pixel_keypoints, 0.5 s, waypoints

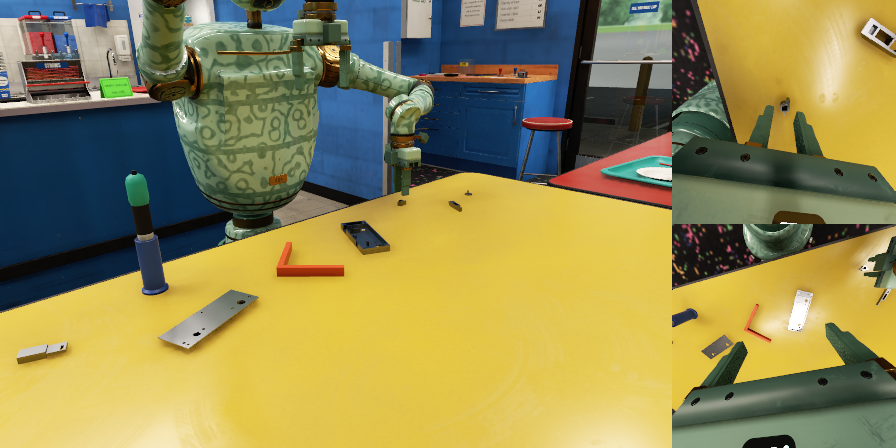R -28 -298 982, 3 94 35, 76 -24 61, 110. L 181 -96 1293, 3 94 34, 44 30 -85, 29. Base. Camera 411, -3 -94 -35

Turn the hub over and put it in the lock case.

R484196500 L565398507569465507559458507
